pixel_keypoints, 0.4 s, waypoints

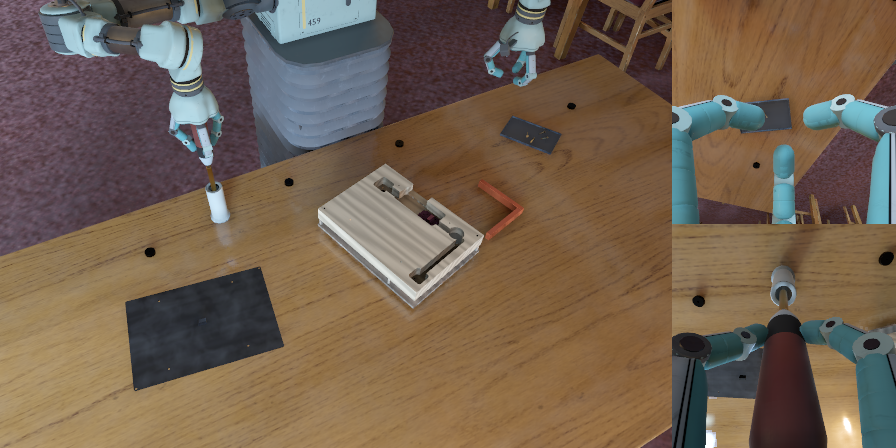R -281 -164 1131, 0 64 77, 99 8 -7, 26, tips 0 -22 145, 21 11 145, -13 10 142. L 409 -346 1252, -1 63 77, -99 -13 9, 34, tips 0 25 133, 22 -13 133, -22 -13 133. Base. Camera 1002, 1 -64 -77

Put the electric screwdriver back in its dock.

R361346537366409533379411534t498523488i469480478m524486483 L686210500660278500683281500t500500500i500501500m500500500 B500500500
